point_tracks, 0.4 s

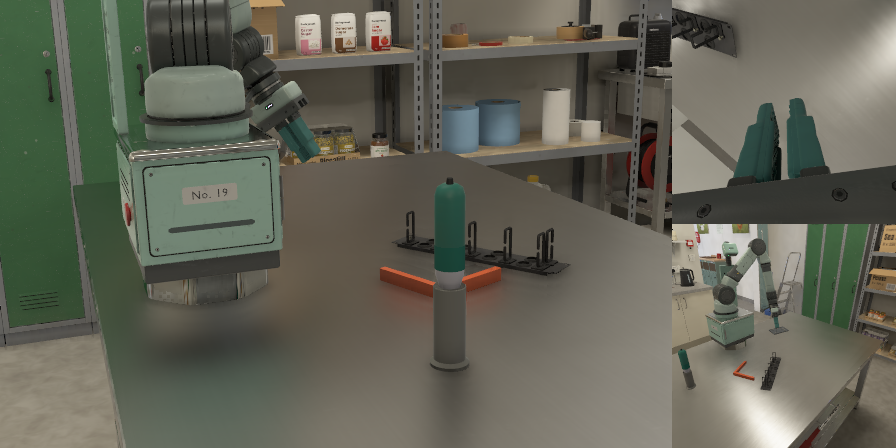R -50 -131 1631, 56 82 13, -75 43 50, 12. Camera 449, -3 -96 -26
0: (270.0, 96.0, 1.615)
1: (314.0, 147.0, 1.623)
2: (301.1, 155.3, 1.639)

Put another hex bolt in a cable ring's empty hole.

0: (225.6, 123.1, 1.670)
1: (273.3, 167.0, 1.670)
2: (267.2, 172.4, 1.698)
